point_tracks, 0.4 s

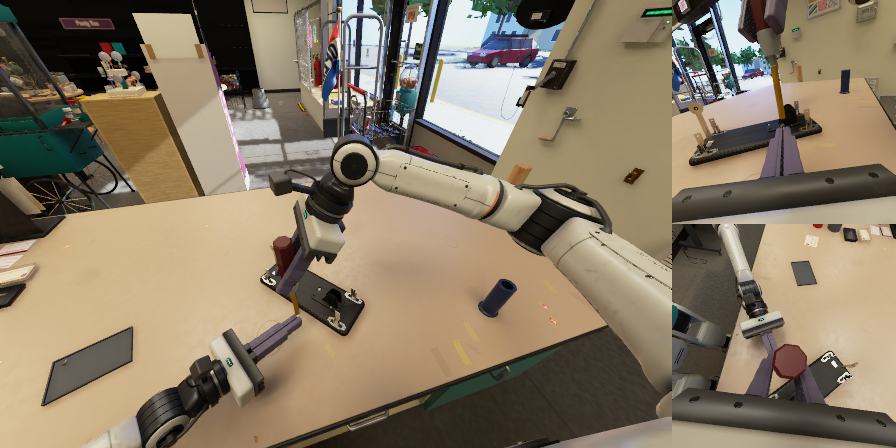R -100 105 428, -48 75 45, -26 -61 74, 30. L -97 231 528, 69 -30 66, 71 44 -54, 2. Base. Head -14 40. Camera 573, 0 -77 -64
0: (309.6, 231.9, 0.374)
1: (283.8, 289.1, 0.409)
2: (281.4, 268.0, 0.447)
10: (245.6, 356.4, 0.449)
11: (296.8, 324.2, 0.523)
12: (291.2, 318.0, 0.534)
base: (0.000, 0.000, 0.000)
head: (-0.250, 0.692)

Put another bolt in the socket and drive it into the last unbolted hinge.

0: (309.7, 231.5, 0.373)
1: (283.1, 282.0, 0.420)
2: (282.1, 273.7, 0.435)
10: (244.0, 356.0, 0.442)
11: (296.7, 323.9, 0.514)
12: (290.1, 316.7, 0.528)
